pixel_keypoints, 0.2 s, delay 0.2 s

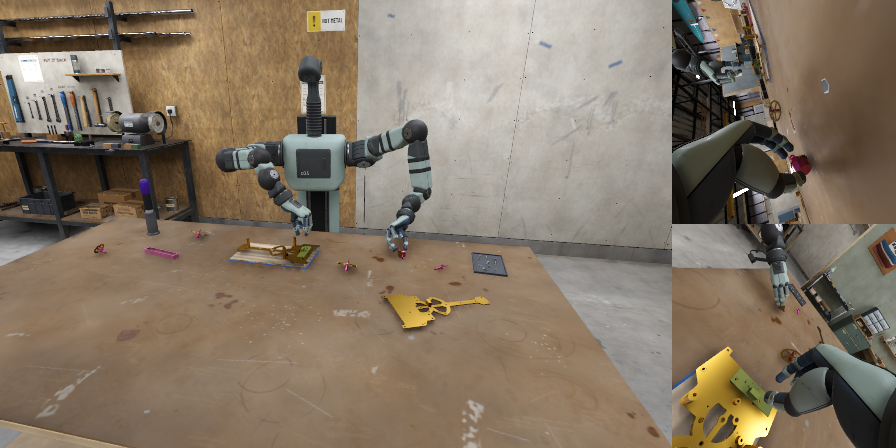R -110 28 1187, 1 94 34, 97 7 -24, 7, tips 13 25 105, 13 53 105, 5 37 62, -9 34 55. L 217 80 1241, 18 85 -50, 94 1 35, 27, tips 12 -19 104, 20 -59 105, 5 -59 105, -8 -34 56. Base. Camera 526, 0 -94 -34

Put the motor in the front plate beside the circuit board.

R464458500463511499468512501t500500500i500500500m500499501r500500500 L553492498567535496558536499t500500500i500500500m500500501r500500500 B500500500
